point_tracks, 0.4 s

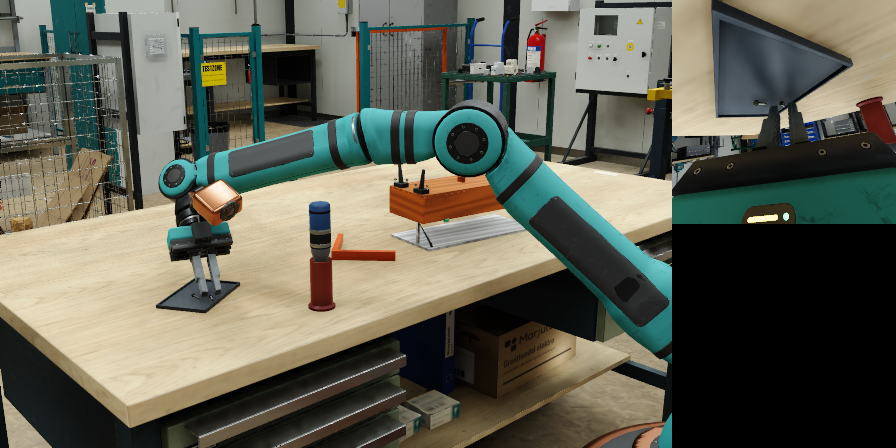R -226 114 1424, 27 85 -45, 93 -11 35, 13. Camera 505, -2 -96 -26
0: (196.1, 229.5, 1.478)
1: (200.1, 287.9, 1.419)
2: (218.2, 285.3, 1.430)

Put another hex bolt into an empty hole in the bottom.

0: (196.1, 230.9, 1.479)
1: (200.0, 289.3, 1.419)
2: (218.1, 286.8, 1.431)
